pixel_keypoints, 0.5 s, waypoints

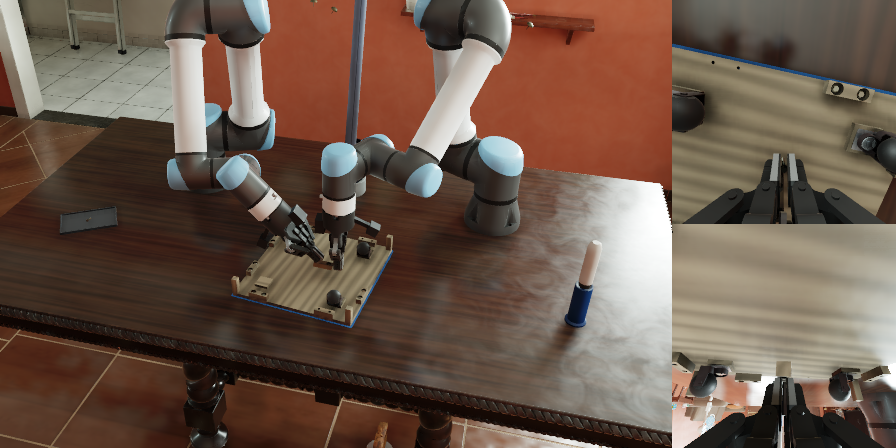R -52 70 1684, 67 69 28, 22 -54 81, 4. L 6 85 1674, 0 83 56, -16 56 -82, 6. Camera 1075, 1 -83 -56

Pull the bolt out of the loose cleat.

R442496503475552502478540505 L502490500501555502502548498
